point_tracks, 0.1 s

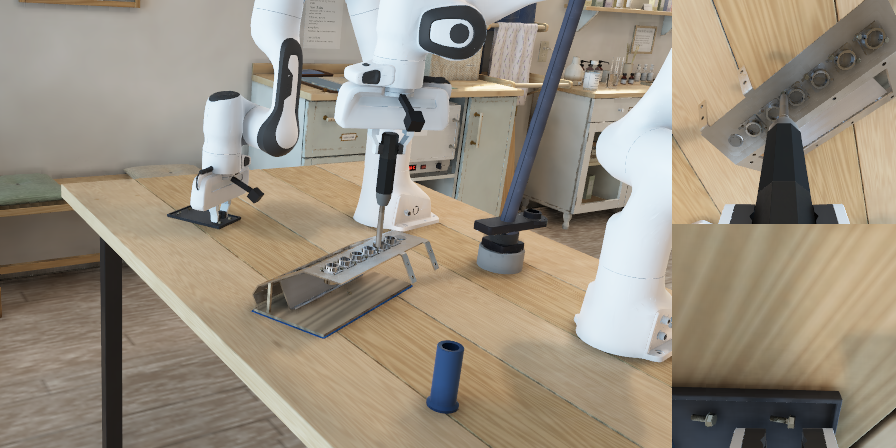R -274 -22 1825, -9 95 31, -39 25 -89, 18. L 93 -135 1362, -9 94 32, -95 1 -31, 28. Camera 595, 8 -95 -31
0: (220.5, 164.2, 1.789)
1: (222.5, 211.9, 1.842)
2: (214.1, 215.8, 1.809)
10: (396.1, 77.1, 1.323)
11: (375.4, 145.7, 1.354)
12: (400.8, 146.1, 1.369)

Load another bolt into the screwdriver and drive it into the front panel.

0: (220.5, 164.8, 1.789)
1: (222.4, 212.5, 1.843)
2: (214.1, 216.4, 1.809)
10: (395.9, 78.0, 1.324)
11: (382.7, 146.6, 1.360)
12: (393.3, 146.8, 1.366)
